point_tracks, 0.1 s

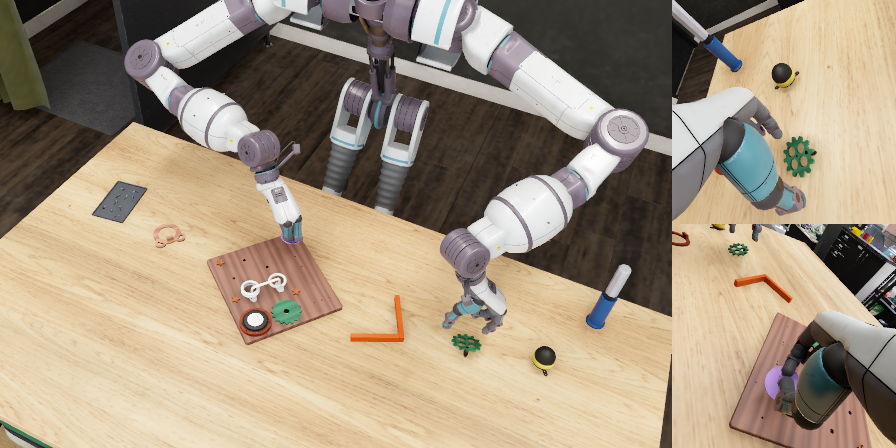R -122 29 1780, 3 67 74, 39 68 -62, 0, tips 25 48 133, 27 70 135, 9 55 79. L 317 244 1596, -32 66 68, -95 -17 -28, 56, tips 21 -5 153, 21 -110 155, 9 -54 92. Base. Camera 2149, 5 -69 -72
0: (285.3, 202.8, 1.691)
1: (288.1, 231.3, 1.786)
2: (290.7, 236.4, 1.774)
3: (0.025, 0.048, 0.133)
4: (0.027, 0.070, 0.135)
5: (0.009, 0.055, 0.079)
10: (491.3, 295.3, 1.515)
11: (453.2, 322.9, 1.586)
12: (481.6, 326.9, 1.607)
13: (0.021, -0.005, 0.153)
14: (0.021, -0.110, 0.155)
15: (0.009, -0.054, 0.092)
base: (0.000, 0.000, 0.000)

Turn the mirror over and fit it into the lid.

0: (287.8, 206.4, 1.713)
1: (287.2, 235.3, 1.806)
2: (289.9, 240.4, 1.794)
3: (0.025, 0.053, 0.131)
4: (0.028, 0.066, 0.133)
10: (485.5, 301.4, 1.528)
11: (452.9, 330.5, 1.605)
12: (482.6, 332.0, 1.620)
13: (0.022, -0.005, 0.153)
